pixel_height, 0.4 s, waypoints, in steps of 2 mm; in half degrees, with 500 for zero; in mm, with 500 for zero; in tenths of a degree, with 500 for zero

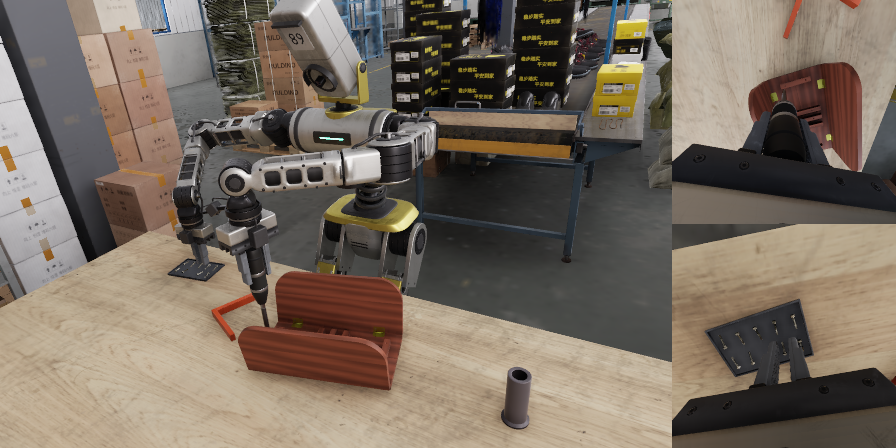R -473 659 1202, 2 100 -2, 88 -2 -47, 14. L -209 476 792, 0 100 0, 71 0 70, 38. Base. Camera 1462, -4 43 90, 100 10 0

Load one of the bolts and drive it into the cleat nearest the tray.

R201258401502502502500 L256272494500500500462 B500500500
